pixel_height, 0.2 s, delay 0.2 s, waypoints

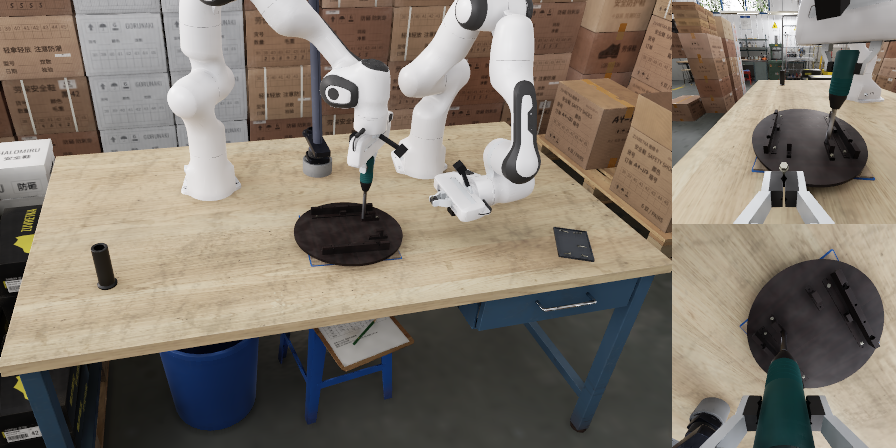R 116 755 1432, 0 100 0, -45 0 -89, 36. L 305 828 1371, -96 9 -25, -26 0 97, 2. Camera 961, 2 56 83, 100 -4 0

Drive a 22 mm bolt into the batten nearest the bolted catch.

R366165201500502501490 L434200133500500500498
